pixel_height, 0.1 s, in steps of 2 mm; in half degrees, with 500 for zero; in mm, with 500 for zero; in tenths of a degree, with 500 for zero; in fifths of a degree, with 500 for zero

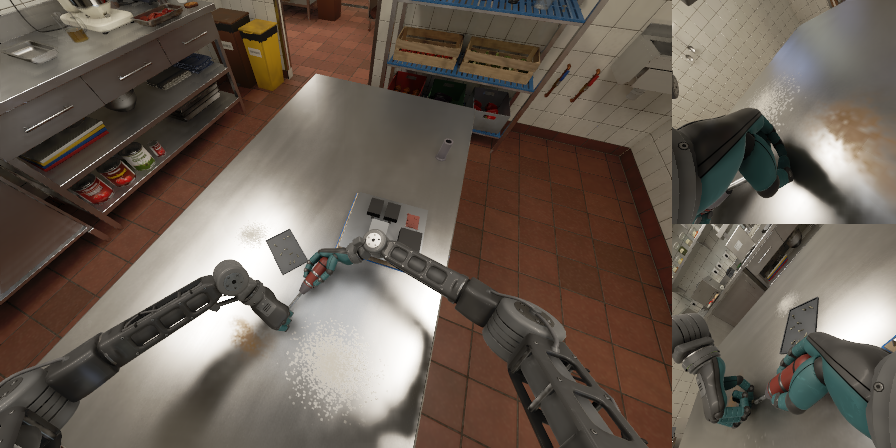R -72 666 215, -60 30 -74, -65 37 67, 27, tips 14 26 124, 23 67 125, 6 68 126, -11 43 56. L -162 717 111, 11 99 9, -75 2 66, 0, tips 18 -39 107, 20 -52 107, 6 -44 69, -10 -42 61. Base. Head 1 58. Camera 1476, 0 85 52, 100 0 0

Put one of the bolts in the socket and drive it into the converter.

R309279404500500500485t505530489i498483494m500485495 L281317379t500499499i501502499m500500500r500500499 B500500500 E500500
